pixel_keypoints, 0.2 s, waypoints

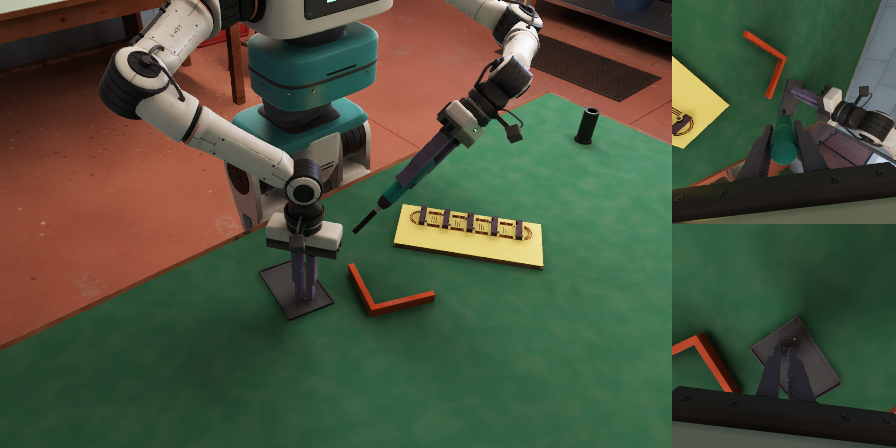R -59 130 1161, -2 77 63, -97 -17 18, 11. L 136 -85 1144, -68 69 26, -40 -6 -91, 35. Base. Camera 854, 1 -78 -63

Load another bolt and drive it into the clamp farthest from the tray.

R468526501475598501462595500 L616363500567430504573434496
